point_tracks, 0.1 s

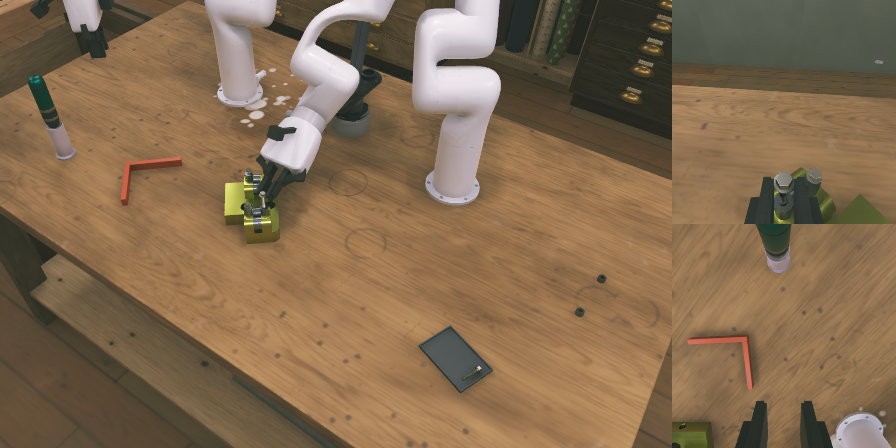R -518 -392 1284, -1 69 73, -11 -72 68, 23. L -136 -76 1223, -47 86 -21, -86 -39 33, 14. Camera 947, 1 -69 -72
0: (79.1, -11.9, 1.197)
1: (94.5, 47.3, 1.269)
2: (97.7, 37.0, 1.299)
10: (297.1, 137.7, 1.248)
11: (262.5, 183.0, 1.229)
12: (275.9, 189.0, 1.218)

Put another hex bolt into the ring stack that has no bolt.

10: (297.2, 138.1, 1.249)
11: (264.0, 183.9, 1.229)
12: (274.5, 188.6, 1.220)
